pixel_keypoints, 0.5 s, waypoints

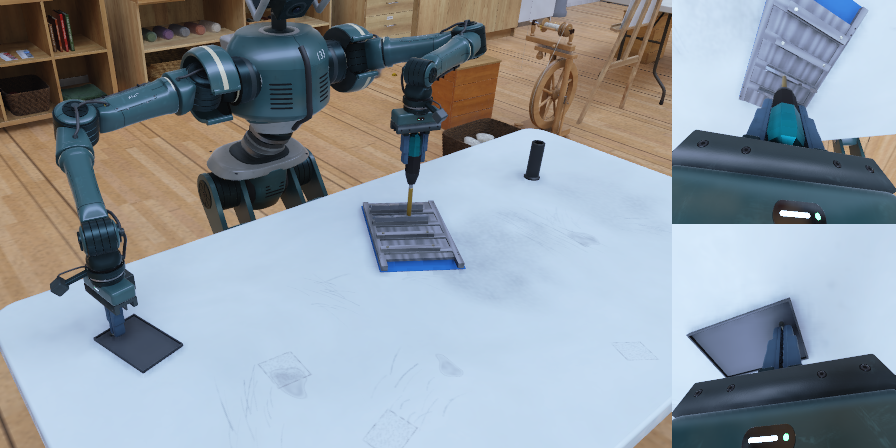R -427 203 1218, -2 87 50, -74 -35 58, 2. L 187 -162 1516, -1 87 50, -95 14 -27, 33. Base. Camera 1575, 3 -86 -50

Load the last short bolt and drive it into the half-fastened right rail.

R272579501284657502280652499 L580329500572400503580398497 B500500500
